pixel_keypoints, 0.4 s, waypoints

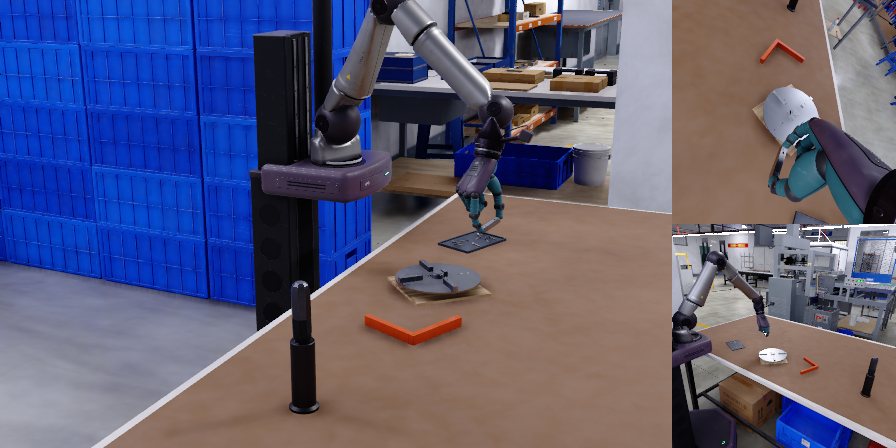R 336 -8 1950, 31 88 37, -75 46 -46, 30, tips 15 17 124, 15 78 125, 6 45 63, -10 42 56, -21 42 51. Base. Camera 682, -1 -96 -29

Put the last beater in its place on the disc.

R629446488638524480624528486t501514498i501485498m500500501r500500500l500500500 B500500500
